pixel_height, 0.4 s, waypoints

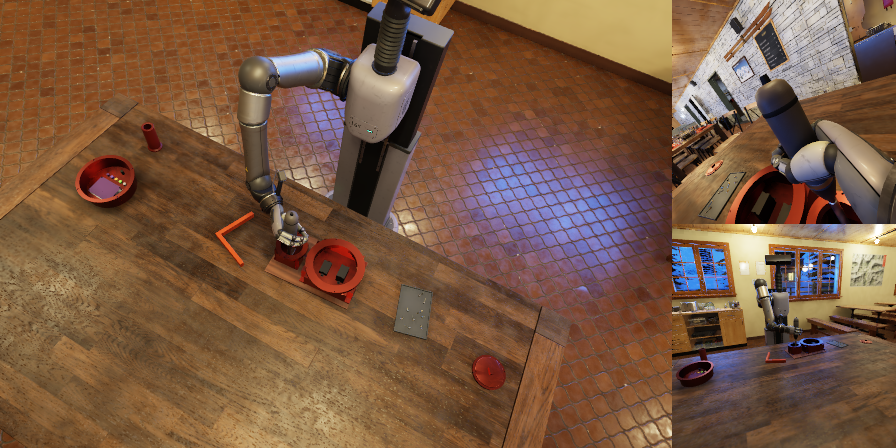R 17 993 560, 92 23 -30, -32 2 -95, 0, tips 14 39 102, 17 47 104, 3 48 104, -10 44 101. Base. Camera 1168, 9 85 52, 100 -10 0

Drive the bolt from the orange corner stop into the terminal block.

R303234178499500499500t504507497i500492496m500500500r500500500 B500499500
